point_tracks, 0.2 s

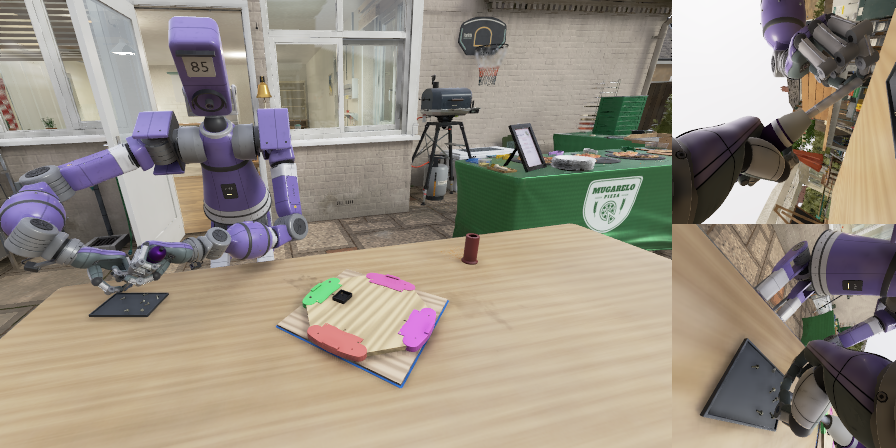R -531 170 774, 57 82 0, 36 -25 90, 0, tips 18 38 106, 20 51 108, 6 44 66, -10 42 59. L -435 131 661, -8 65 -75, 72 56 41, 0, tips 35 -63 102, 20 -36 70, 5 -35 70, -9 -32 63. Base. Camera 464, -3 -93 -36
0: (98.3, 251.4, 0.774)
1: (121.5, 292.0, 0.765)
2: (129.2, 288.5, 0.783)
3: (0.018, 0.038, 0.106)
4: (0.020, 0.051, 0.108)
5: (0.006, 0.044, 0.066)
6: (-0.010, 0.042, 0.059)
10: (162.0, 244.1, 0.751)
11: (138.3, 285.5, 0.665)
12: (129.1, 281.1, 0.657)
13: (0.035, -0.063, 0.102)
14: (0.020, -0.036, 0.070)
15: (0.005, -0.035, 0.070)
16: (-0.009, -0.032, 0.063)
base: (0.000, 0.000, 0.000)

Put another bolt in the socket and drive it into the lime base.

0: (102.2, 250.0, 0.781)
1: (121.8, 291.4, 0.764)
2: (129.8, 288.3, 0.782)
3: (0.017, 0.040, 0.105)
4: (0.020, 0.048, 0.106)
6: (-0.010, 0.041, 0.059)
10: (160.3, 242.6, 0.750)
11: (140.6, 285.4, 0.668)
12: (131.2, 281.5, 0.659)
13: (0.034, -0.065, 0.101)
14: (0.021, -0.044, 0.057)
15: (0.006, -0.045, 0.058)
16: (-0.010, -0.044, 0.054)
